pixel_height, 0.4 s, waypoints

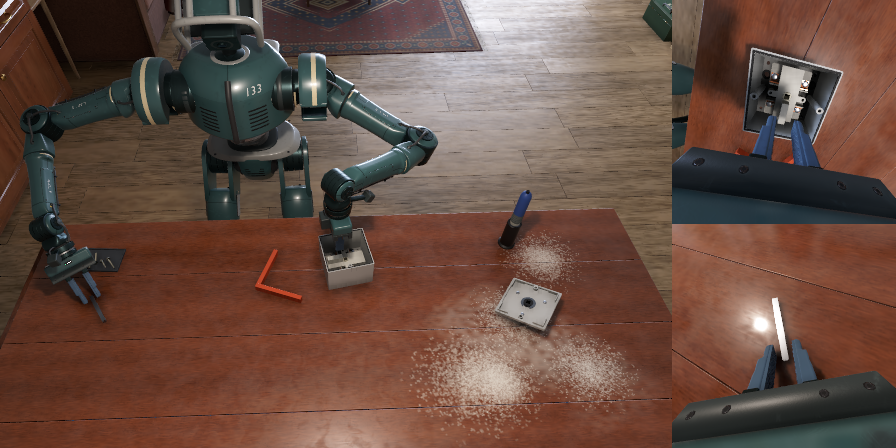R -665 1104 679, 40 77 -51, -79 0 -62, 24. L -3 997 776, 0 100 0, 22 0 -97, 22. Base. Camera 1121, -1 77 64, 100 1 0

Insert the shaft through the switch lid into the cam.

R090295016500500500476 B500500500
